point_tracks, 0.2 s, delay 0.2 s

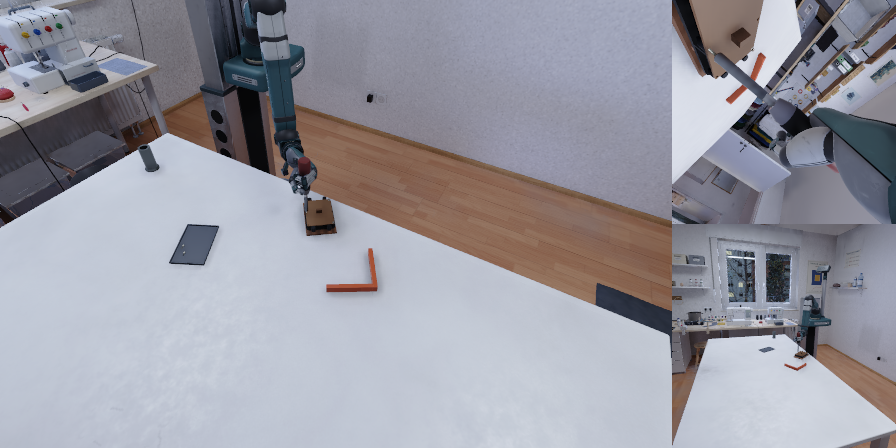R -116 -93 954, -34 68 -65, 94 20 -28, 0, tips 35 65 102, 20 40 65, 5 40 64. Base. Camera 780, 2 -70 -71
0: (309.1, 162.4, 1.032)
1: (288.4, 187.4, 0.957)
2: (295.2, 188.7, 0.952)
3: (0.035, 0.065, 0.102)
4: (0.020, 0.040, 0.065)
5: (0.005, 0.040, 0.064)
base: (0.000, 0.000, 0.000)

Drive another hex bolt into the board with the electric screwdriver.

0: (309.6, 162.7, 1.031)
1: (289.0, 187.6, 0.955)
2: (295.8, 188.9, 0.949)
3: (0.034, 0.066, 0.102)
4: (0.022, 0.049, 0.059)
5: (0.005, 0.045, 0.060)
